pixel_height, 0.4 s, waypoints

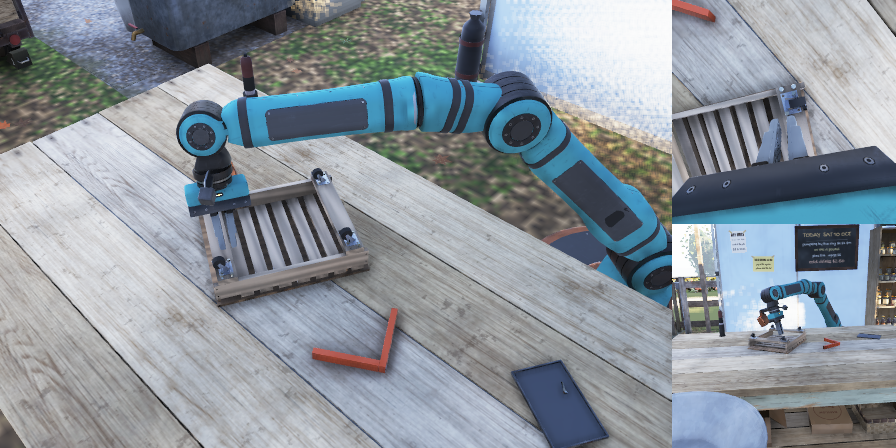R -218 779 798, 8 96 -26, -96 0 -29, 10. Base. Camera 889, -1 68 73, 100 1 0

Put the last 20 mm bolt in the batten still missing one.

R296246153527508503500 B500500500
